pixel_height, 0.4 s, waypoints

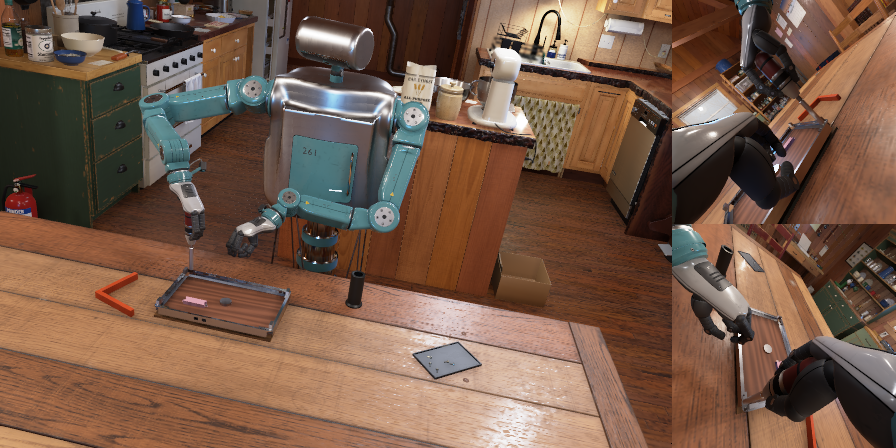R -302 757 1402, -4 100 1, 57 3 -82, 25, tips 16 25 124, 23 66 125, 7 66 124. L -180 836 1424, -27 91 -32, 59 42 69, 3, tips 18 -34 106, 18 -60 108, 7 -44 74. Base. Camera 911, 5 44 90, 99 -12 0

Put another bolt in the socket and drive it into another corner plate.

R191233149500500500485t502533487i498487496m499487494 L236258074500500500499t500500500i500501500m500500500
